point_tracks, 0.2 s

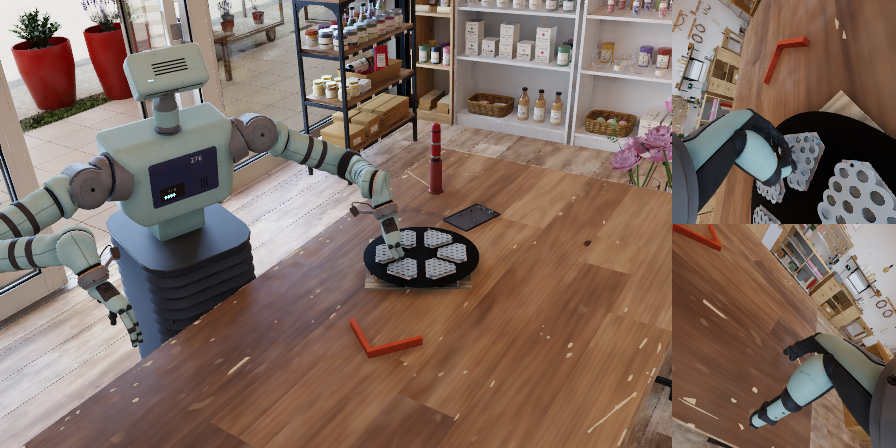R -442 224 1443, 7 88 48, 72 28 -63, 81, tips 13 -11 103, 18 87 105, 3 89 105. L 162 90 1782, 32 76 56, -17 -54 82, 0, tips 15 -34 90, 16 -45 91, 5 -37 57. Base. Camera 1007, -7 -87 -48
0: (111.3, 281.8, 1.386)
1: (112.1, 320.6, 1.475)
2: (137.3, 338.9, 1.411)
3: (0.013, -0.011, 0.103)
4: (0.018, 0.087, 0.105)
5: (0.003, 0.089, 0.105)
10: (384.6, 222.5, 1.714)
11: (396.8, 255.5, 1.790)
12: (398.6, 260.0, 1.774)
13: (0.015, -0.034, 0.090)
14: (0.016, -0.045, 0.091)
15: (0.005, -0.037, 0.057)
base: (0.000, 0.000, 0.000)

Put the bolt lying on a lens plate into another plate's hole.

0: (111.4, 281.8, 1.386)
1: (112.2, 320.6, 1.475)
2: (137.4, 339.0, 1.411)
4: (0.018, 0.089, 0.104)
10: (381.6, 223.4, 1.712)
11: (397.0, 254.5, 1.789)
12: (399.0, 259.0, 1.773)
13: (0.015, -0.036, 0.089)
14: (0.016, -0.043, 0.090)
base: (0.000, 0.000, -0.001)
